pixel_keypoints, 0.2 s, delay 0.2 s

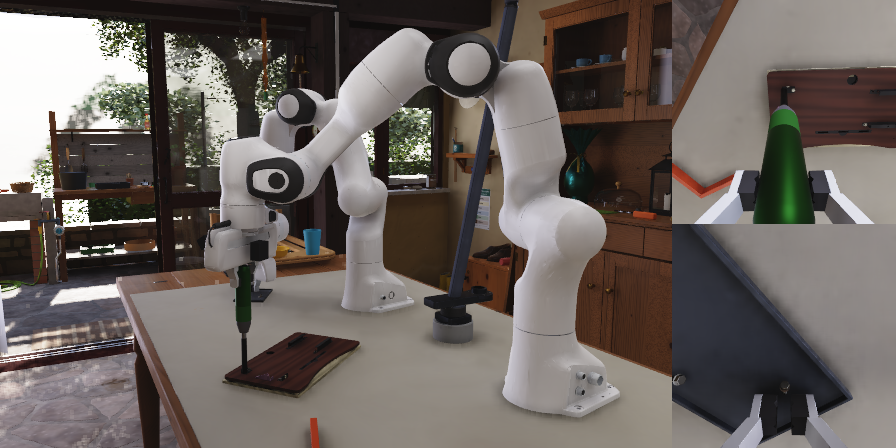R -275 211 1919, 1 99 13, -70 -9 71, 9. L -190 111 1172, -2 99 16, 46 -13 88, 33. Camera 487, -1 -99 -14

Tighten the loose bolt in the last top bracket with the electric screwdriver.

R416542500421596498414592502 L406493500409579488404581512
